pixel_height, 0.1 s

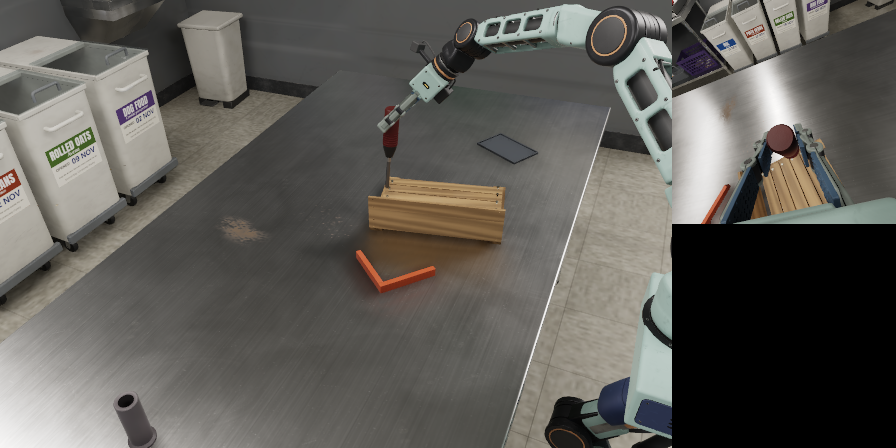R 91 640 1277, -62 75 24, 46 10 88, 36. Base. Camera 859, -4 59 80, 100 6 0

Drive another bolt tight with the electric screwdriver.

R384120221507499493464
